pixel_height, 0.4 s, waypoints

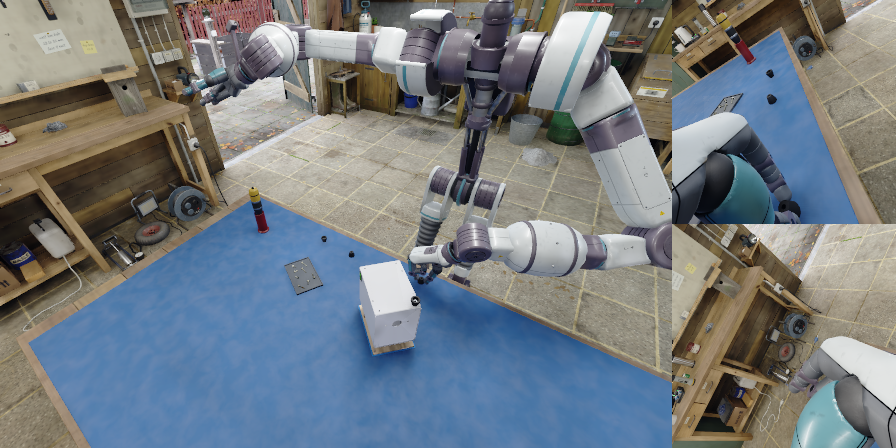R -424 278 953, -92 28 -27, -10 50 86, 75, tips 22 -5 153, 22 126 154, 8 54 93. L 241 805 680, 0 100 1, 89 1 -45, 4, tips 22 -41 153, 24 -74 154, 9 -56 78. Base. Camera 843, -3 64 77, 100 5 0

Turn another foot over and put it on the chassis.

R213112536498473493477t500517500i500483501m500500501 L422264107524497508496t501489497i502510497m500500500 B500500500
